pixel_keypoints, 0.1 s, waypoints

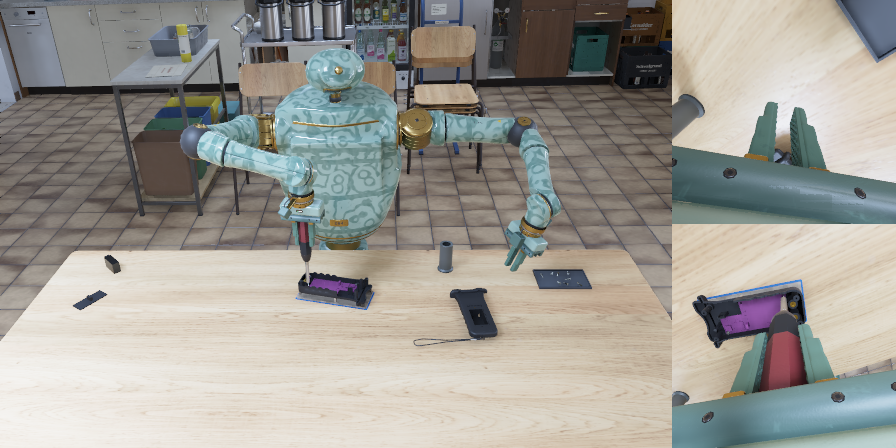R -85 46 1752, 5 86 51, -97 -9 24, 30. L 505 117 1835, -26 80 54, 47 60 -65, 15. Base. Camera 1078, -4 -87 -48

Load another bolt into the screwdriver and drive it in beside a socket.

R465465500472524502465522498 L700508506694563507683555502 B500500499
